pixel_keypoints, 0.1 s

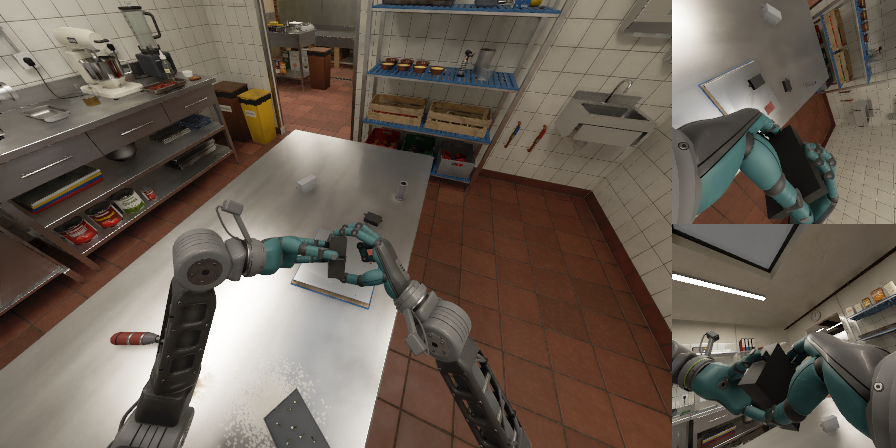R 8 59 447, -90 -8 42, 8 -100 -3, 66, tips 16 6 124, 23 88 125, 6 87 125, -10 44 55. L -10 54 448, 99 10 5, 4 2 -100, 96, tips 15 14 122, 20 -107 124, 4 -104 125, -13 -105 122. Base. Head 0 47. Camera 1490, 0 -68 -73

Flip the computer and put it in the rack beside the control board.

R563557501501568500504518501t500509499i500496500m500497499r500500500 L434530499495544508494533492t501448502i500530505m500515501r500508502 E499500
